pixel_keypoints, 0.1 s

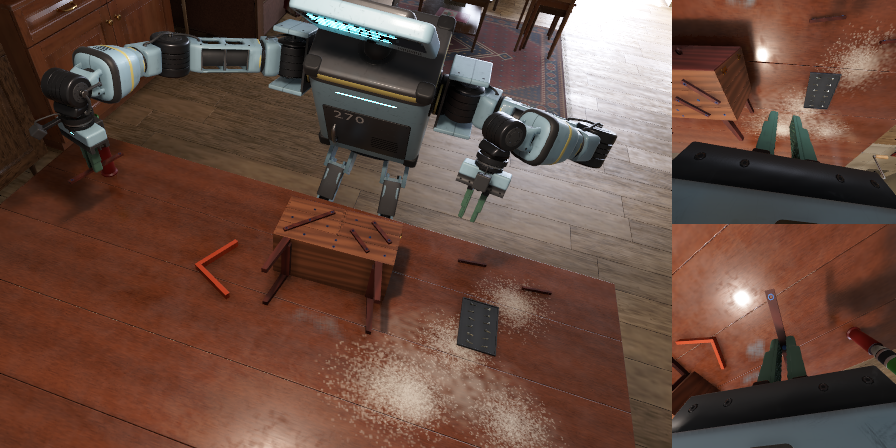R -581 -143 1135, -10 68 73, -81 -47 33, 9. L 314 -23 1121, -24 86 46, 88 39 -26, 18. Base. Camera 1019, 9 -68 -73

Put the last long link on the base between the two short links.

R245348500262413502257408499 L650416500 B500520500
